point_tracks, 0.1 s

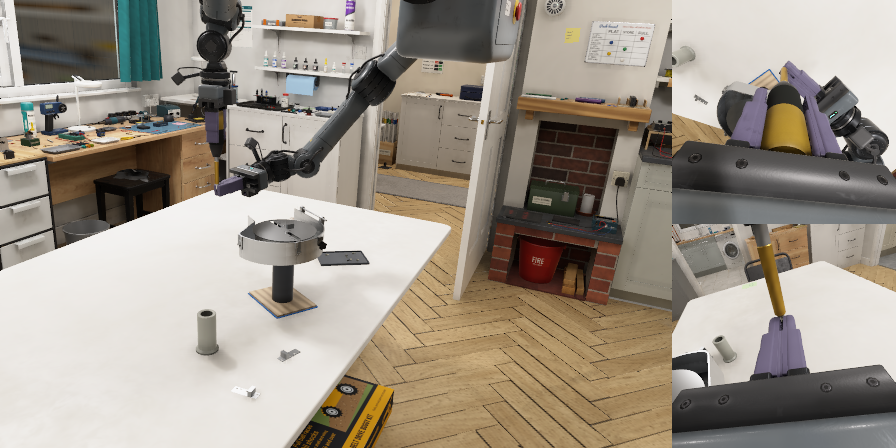R -292 -87 1387, -63 35 -70, -78 -25 58, 2. L -290 -213 1334, -5 94 33, 16 -32 93, 36. Base. Camera 652, 6 -94 -33
0: (254.2, 175.0, 1.470)
1: (222.2, 189.4, 1.381)
2: (216.6, 187.6, 1.393)
10: (214.3, 84.3, 1.295)
11: (219.5, 133.1, 1.360)
12: (211.0, 137.0, 1.308)
base: (0.000, 0.000, 0.000)

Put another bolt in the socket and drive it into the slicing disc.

0: (253.8, 174.3, 1.470)
1: (221.6, 188.3, 1.380)
2: (216.4, 186.7, 1.391)
10: (214.5, 86.5, 1.296)
11: (218.9, 135.4, 1.358)
12: (211.7, 138.8, 1.313)
